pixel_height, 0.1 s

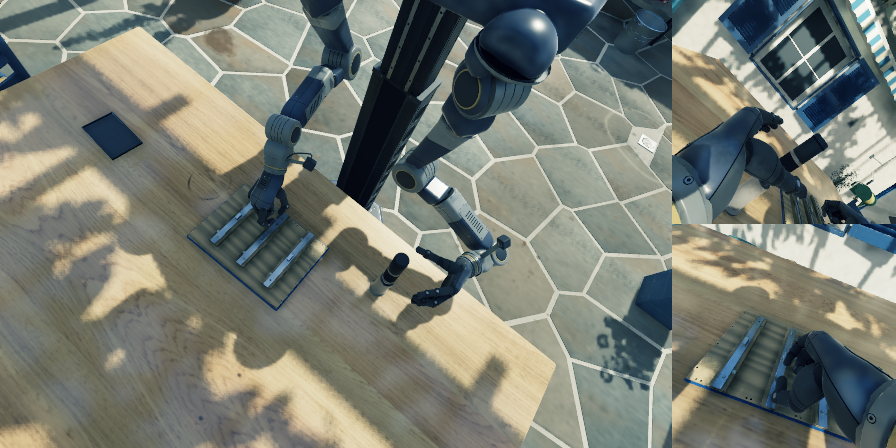R -18 847 405, 28 93 -23, -63 0 -78, 9, tips 18 30 106, 18 63 108, 6 43 74, -10 40 66, -21 40 60. L 323 728 236, -98 -7 17, 16 13 98, 96, tips 15 12 123, 21 -106 124, 4 -106 125, -13 -107 121, -28 -104 102. Base. Camera 907, 15 89 42, 99 -17 0

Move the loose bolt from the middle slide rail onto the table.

R276220048500500500491t500509495i502485492m500500497r500500498l500500498 L419272179t500499500i500500500m500500500r500500500l500499500 B500500500
